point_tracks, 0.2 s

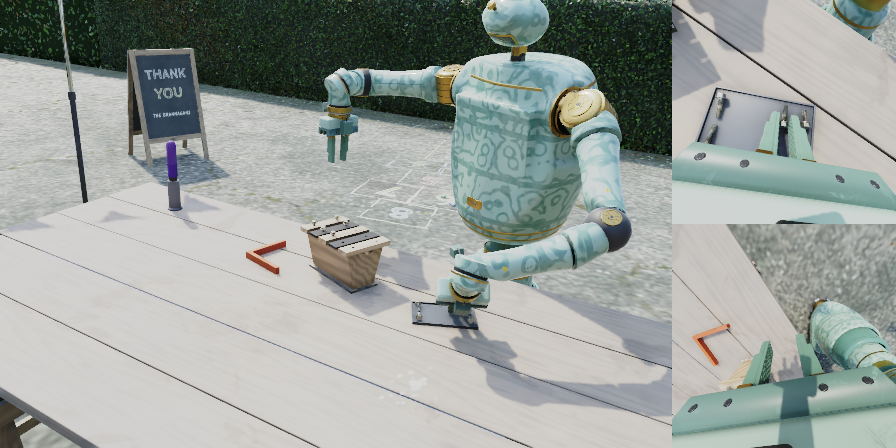R 4 -195 1699, -4 92 38, 78 -21 59, 34. L 279 194 1342, 4 46 89, 99 8 -9, 14. Base. Camera 692, 4 -93 -38
0: (338.2, 115.7, 1.653)
1: (329.1, 157.7, 1.683)
2: (343.3, 155.2, 1.715)
10: (463.2, 288.1, 1.236)
11: (462.7, 307.6, 1.341)
12: (447.9, 306.2, 1.344)
base: (0.000, 0.000, 0.000)

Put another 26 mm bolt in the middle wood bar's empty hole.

0: (338.1, 115.7, 1.654)
1: (329.2, 157.7, 1.683)
2: (343.3, 155.2, 1.715)
10: (463.5, 287.8, 1.236)
11: (459.9, 307.0, 1.341)
12: (451.2, 306.2, 1.343)
